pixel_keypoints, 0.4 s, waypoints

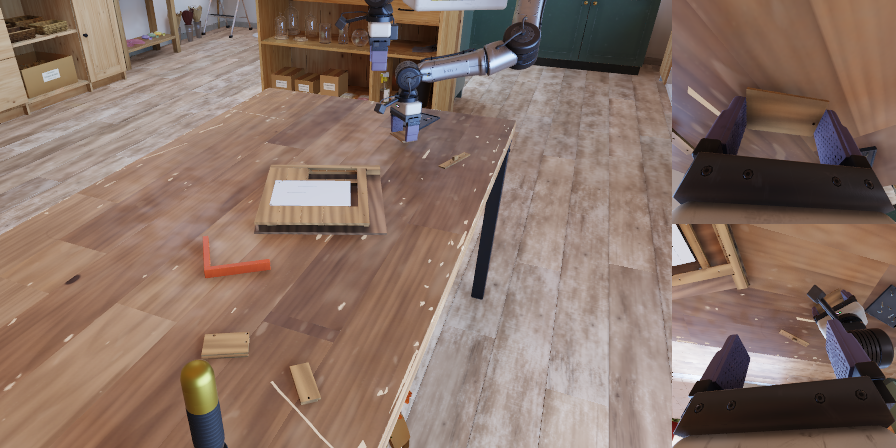R 111 -433 1436, 0 86 51, 1 -51 86, 85. L 209 -282 1661, 0 86 51, -40 -47 79, 76. Base. Camera 650, 0 -86 -51

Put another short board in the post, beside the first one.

R542185500 L593293432580347433598361437 B501500500
